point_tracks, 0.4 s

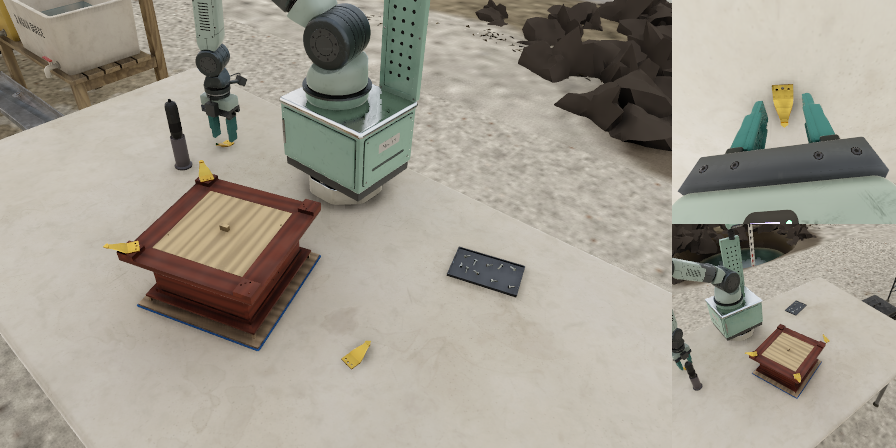R -318 -256 1530, 0 77 64, 89 29 -34, 46. Camera 1583, 0 -77 -64
0: (217.7, 94.6, 1.453)
1: (214.2, 130.7, 1.541)
2: (233.3, 136.0, 1.518)

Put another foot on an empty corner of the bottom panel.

0: (218.6, 97.1, 1.461)
1: (215.7, 132.5, 1.551)
2: (233.5, 138.6, 1.525)
